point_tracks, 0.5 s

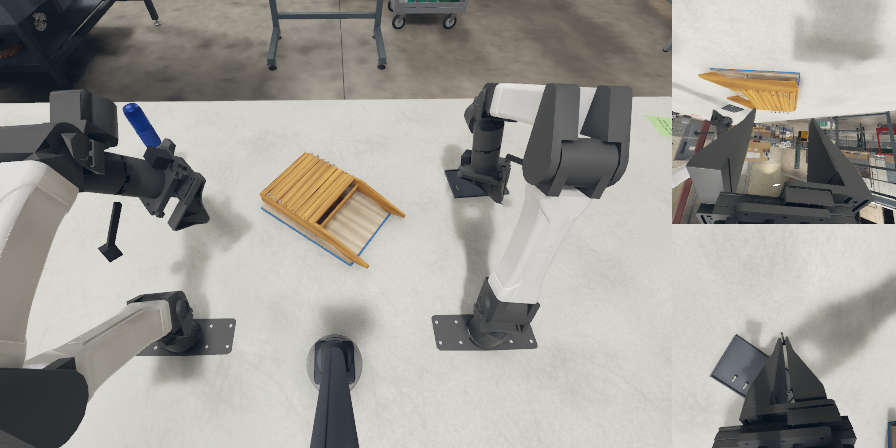R 395 -62 736, 24 67 70, -61 66 -43, 6. L -262 -30 560, 47 3 88, -67 -64 38, 70. Camera 1392, 0 -55 -84
0: (505.9, 156.4, 0.652)
1: (500.6, 194.2, 0.741)
2: (496.5, 200.9, 0.730)
10: (121.1, 200.3, 0.455)
11: (180.7, 191.9, 0.577)
12: (204.7, 222.1, 0.543)

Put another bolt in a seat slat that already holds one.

0: (461.6, 152.1, 0.644)
1: (449.4, 185.1, 0.749)
2: (445.7, 190.5, 0.741)
10: (121.0, 200.0, 0.455)
11: (180.6, 191.7, 0.577)
12: (204.6, 221.9, 0.543)
